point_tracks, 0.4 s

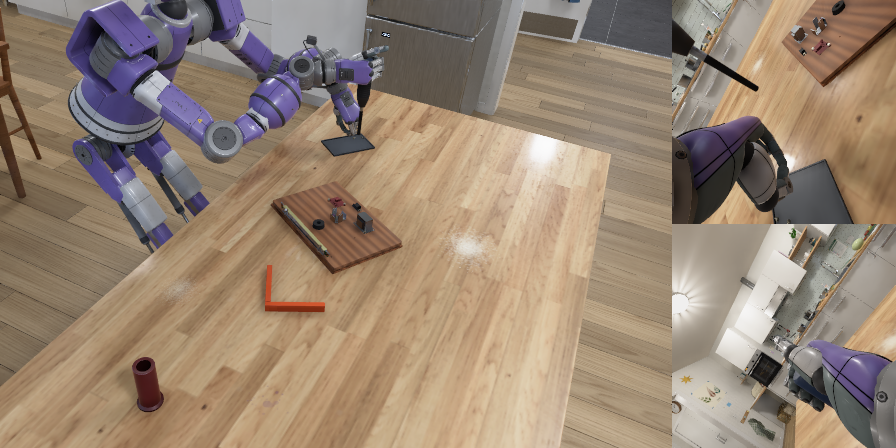R 122 -449 1574, 71 -45 54, 70 45 -56, 0, tips 66 95 80, 21 38 78, 5 35 75, -11 33 73. L 30 -283 1794, -1 54 84, -65 -64 40, 0, tips 17 -39 106, 19 -52 108, 6 -45 63, -10 -44 55. Base. Camera 1717, 8 -78 -62
0: (349.1, 70.3, 1.509)
1: (377.5, 55.4, 1.579)
2: (383.0, 57.6, 1.568)
3: (0.066, 0.095, 0.080)
4: (0.021, 0.038, 0.078)
5: (0.005, 0.035, 0.075)
6: (-0.011, 0.033, 0.073)
10: (345.8, 103.1, 1.692)
11: (342.5, 129.0, 1.798)
12: (346.8, 132.8, 1.789)
13: (0.017, -0.039, 0.106)
14: (0.019, -0.052, 0.108)
15: (0.006, -0.045, 0.063)
16: (-0.010, -0.044, 0.055)
base: (0.000, 0.000, 0.000)

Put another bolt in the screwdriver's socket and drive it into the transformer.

0: (350.5, 67.2, 1.523)
1: (378.2, 53.0, 1.595)
2: (383.7, 55.1, 1.584)
3: (0.064, 0.095, 0.080)
4: (0.022, 0.040, 0.071)
5: (0.006, 0.038, 0.069)
6: (-0.011, 0.035, 0.068)
10: (341.6, 93.4, 1.675)
11: (346.3, 120.4, 1.779)
12: (348.3, 124.7, 1.767)
13: (0.018, -0.044, 0.104)
14: (0.020, -0.046, 0.105)
16: (-0.010, -0.043, 0.056)
